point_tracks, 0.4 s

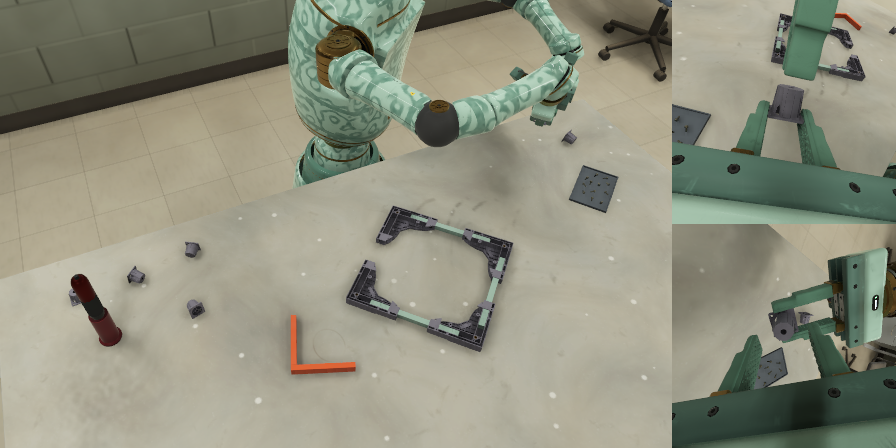R 513 -279 1410, 24 14 96, 36 -93 5, 51. L 527 -273 1463, -39 90 -21, -90 -32 29, 32. Base. Camera 1086, 0 -66 -75
0: (548.9, 92.3, 1.295)
1: (538.1, 123.2, 1.408)
2: (547.8, 96.8, 1.412)
10: (555.1, 76.9, 1.488)
11: (530.7, 113.9, 1.471)
12: (551.0, 119.3, 1.456)
base: (0.000, 0.000, 0.000)

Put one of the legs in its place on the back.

0: (547.5, 96.9, 1.320)
1: (536.7, 126.7, 1.433)
2: (546.3, 100.8, 1.437)
10: (555.2, 76.9, 1.488)
11: (532.6, 114.4, 1.469)
12: (549.1, 118.7, 1.457)
